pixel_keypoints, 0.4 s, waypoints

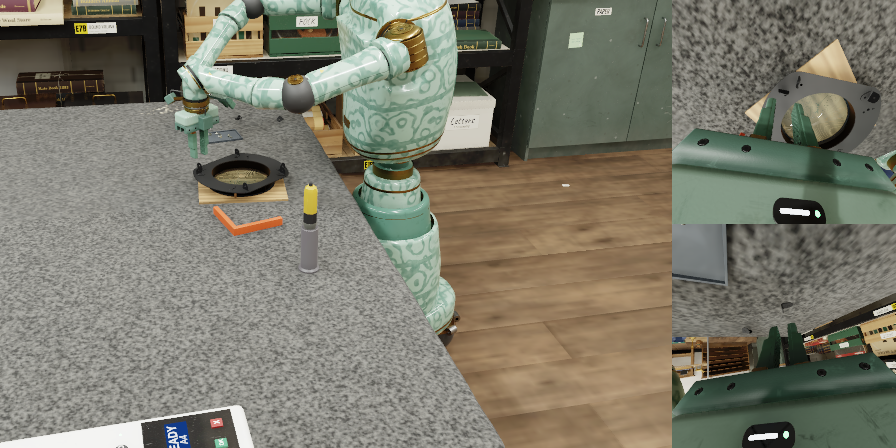R -342 -384 2609, 35 35 87, -85 -28 45, 12. L -366 -193 2178, -3 87 50, 67 -35 66, 24. Base. Camera 975, 4 -88 -47

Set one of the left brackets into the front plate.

R385307526407336523400332524 L361328500369387500357394500
